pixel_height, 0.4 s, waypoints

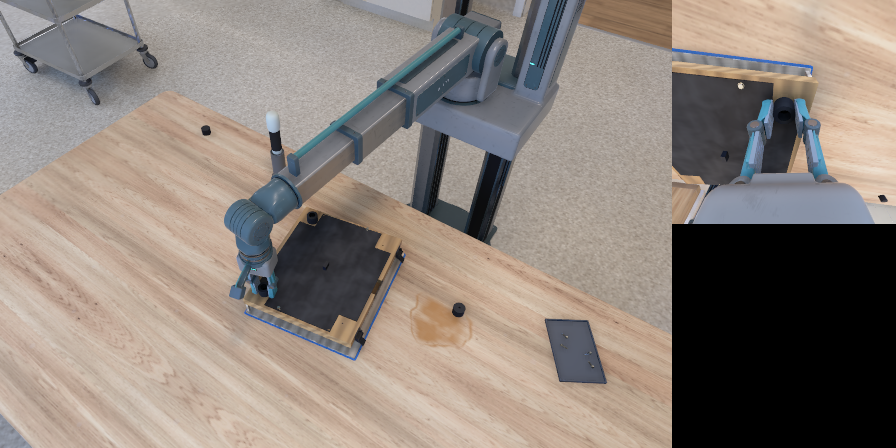R -176 956 636, 1 100 1, -96 0 28, 27. Base. Camera 1032, -1 76 65, 100 2 0

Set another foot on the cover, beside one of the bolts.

R263287076500500500515 B500500500
